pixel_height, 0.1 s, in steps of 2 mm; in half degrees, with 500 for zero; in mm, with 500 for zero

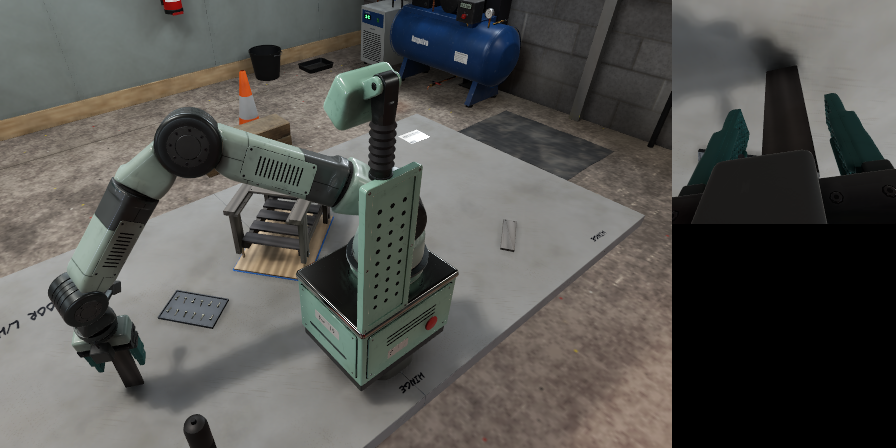R -450 787 573, -4 99 16, -98 -1 -21, 68. Camera 1644, -1 61 79, 100 2 0

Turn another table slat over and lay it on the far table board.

R120357429480500495500
